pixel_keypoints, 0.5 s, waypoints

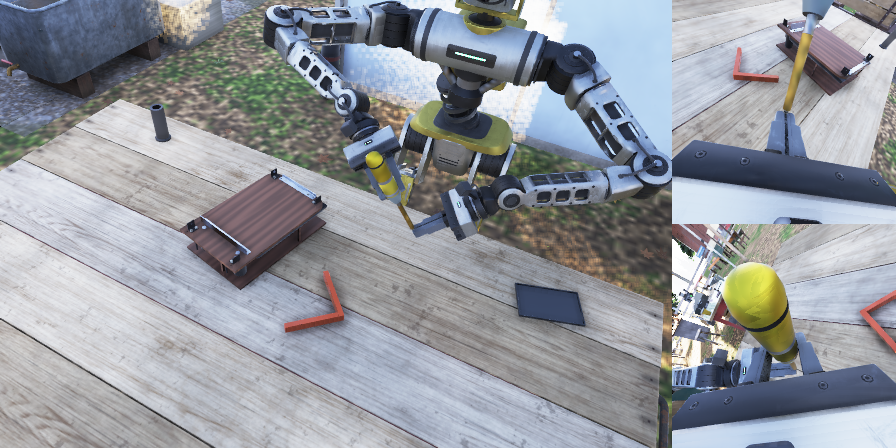R 114 -71 1033, 38 90 -19, -88 42 21, 33. L 187 14 1127, -87 39 31, -6 -70 71, 2. Base. Camera 921, 6 -71 -70

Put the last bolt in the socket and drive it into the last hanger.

R531372500563441501544454499 L631474498580503496581510501 B500500500
